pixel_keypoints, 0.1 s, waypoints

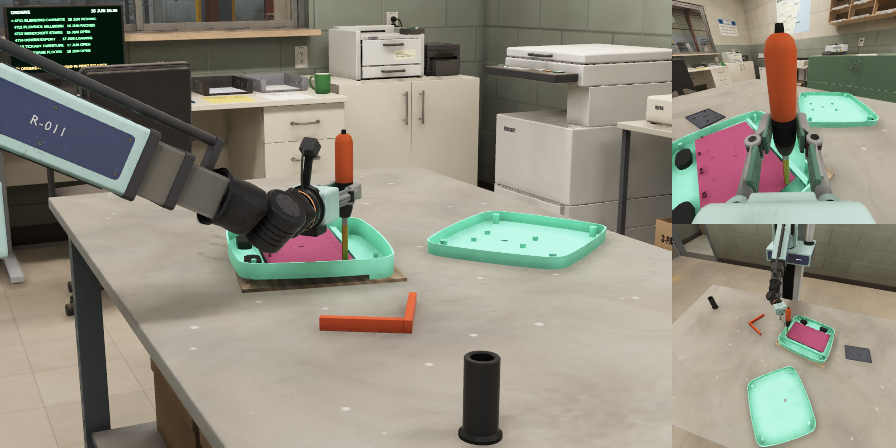R 12 -54 1602, 44 -22 87, 90 9 -43, 29. Base. Camera 473, -1 -97 -23

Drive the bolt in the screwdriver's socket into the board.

R472476501496453499517455502 B500500500
